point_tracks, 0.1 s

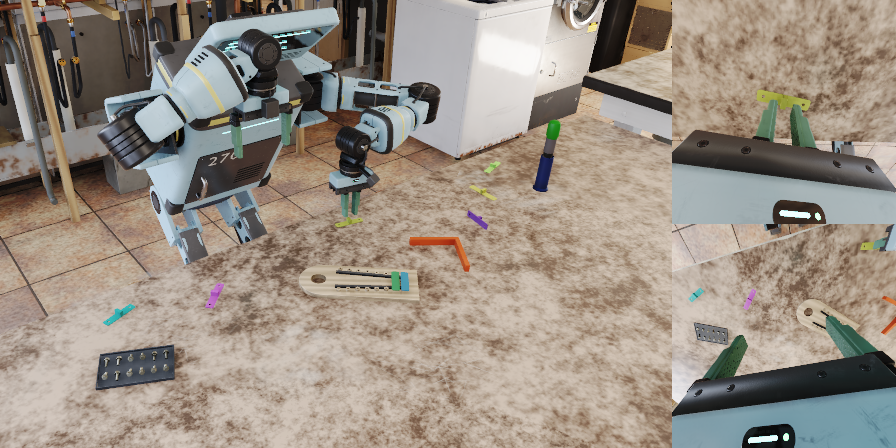R -159 -172 1355, -3 85 52, 78 -30 54, 110. L 38 -36 1728, -3 85 53, -89 22 -40, 20. Base. Camera 915, 3 -85 -53
0: (260.0, 90.9, 1.292)
1: (235.6, 151.2, 1.319)
2: (286.4, 137.3, 1.390)
10: (350.7, 171.3, 1.665)
11: (342.5, 211.4, 1.720)
12: (355.0, 208.4, 1.736)
base: (0.000, 0.000, 0.000)

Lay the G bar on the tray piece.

10: (350.6, 173.3, 1.668)
11: (342.4, 213.3, 1.723)
12: (354.9, 210.3, 1.739)
